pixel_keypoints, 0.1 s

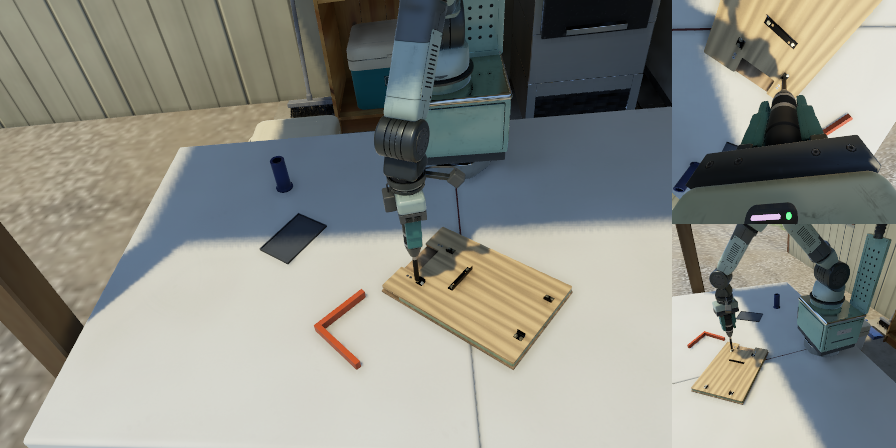R 149 19 1040, 17 73 66, 7 66 -75, 36. Camera 1654, -16 -73 -67

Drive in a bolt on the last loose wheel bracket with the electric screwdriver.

R572443498576508486576519512
